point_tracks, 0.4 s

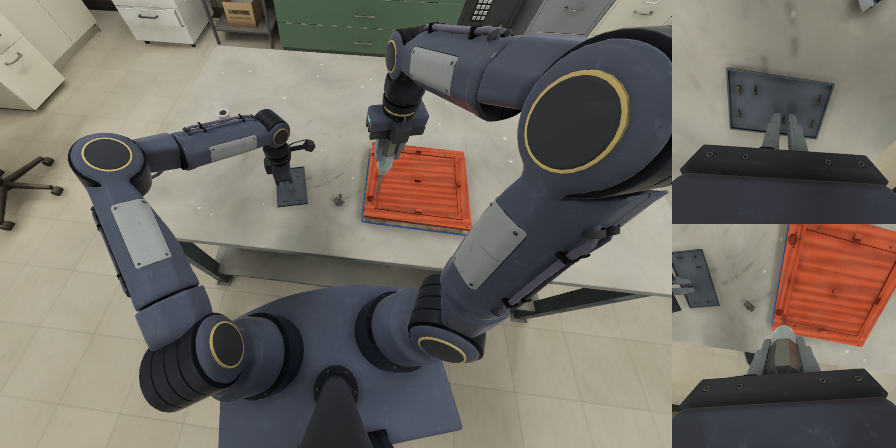R 120 -163 595, -1 45 89, 99 -12 7, 34. L -155 -125 805, -1 45 89, 19 88 -44, 10. Base. Camera 691, 0 -45 -89
0: (397.9, 109.3, 0.489)
1: (374.9, 154.3, 0.594)
2: (397.5, 151.9, 0.597)
10: (278.6, 157.3, 0.698)
11: (286.4, 187.2, 0.798)
12: (285.4, 179.5, 0.812)
base: (0.000, 0.000, 0.000)

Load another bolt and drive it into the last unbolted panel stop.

0: (396.9, 117.3, 0.503)
1: (381.5, 159.1, 0.609)
2: (390.1, 158.2, 0.611)
10: (279.8, 161.4, 0.713)
11: (287.1, 189.0, 0.815)
12: (286.5, 183.9, 0.824)
